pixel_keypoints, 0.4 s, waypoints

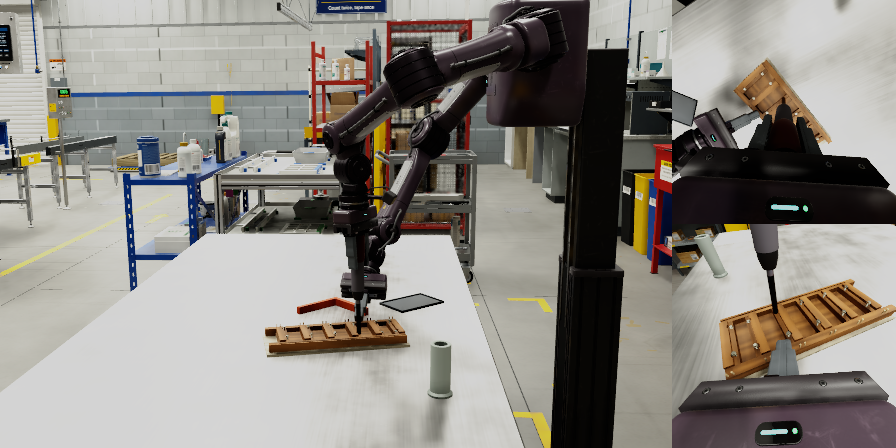R 55 218 1708, -15 67 -73, -98 -4 17, 0. L 50 84 1589, 7 99 15, -57 16 -80, 34. Base. Camera 1336, -1 -98 -19

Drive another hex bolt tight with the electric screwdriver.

R528583501528638501517637502 L518476499519557508524554491 B500500500
